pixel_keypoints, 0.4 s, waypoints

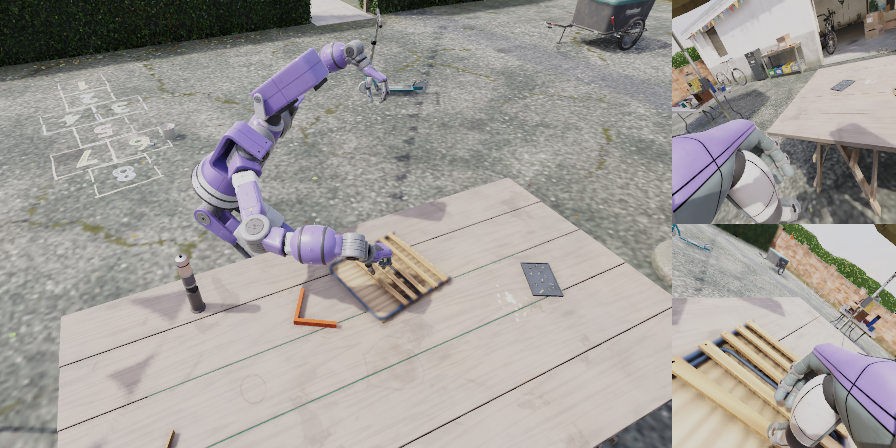R 136 145 1380, 10 72 69, 76 -50 42, 24, tips 15 27 124, 24 66 125, 7 67 125, -10 40 66. L 172 -529 1791, 2 90 44, -94 -14 32, 24, tips 15 -27 124, 24 -66 125, 7 -67 125, -10 -40 66. Base. Camera 1063, -1 -76 -64

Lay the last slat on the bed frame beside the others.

R538512459534560458547547461t500500500i500501500m500501500r500500500 L540269500535313499543314501t500500500r500500500 B500500500
